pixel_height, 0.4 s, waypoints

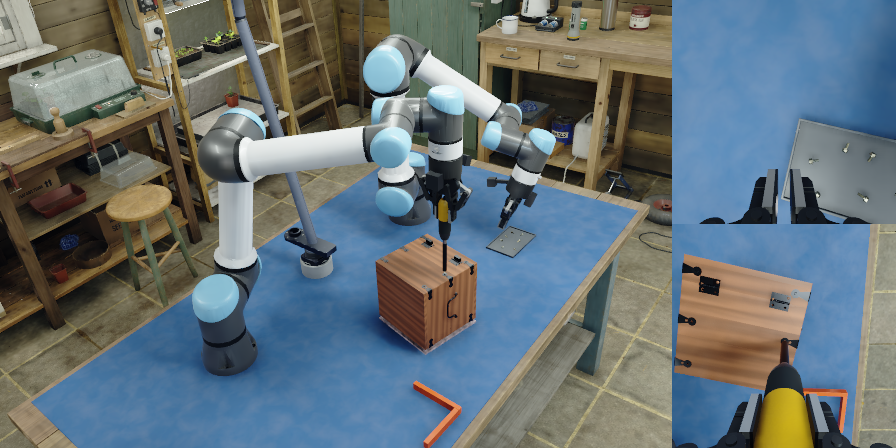R 180 791 1252, -1 100 0, 75 1 -66, 29. L 410 1067 1603, -33 94 0, 49 17 86, 8. Camera 1183, -5 54 84, 100 10 0

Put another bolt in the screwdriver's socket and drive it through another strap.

R444210392500500500490 L515220063497518464501
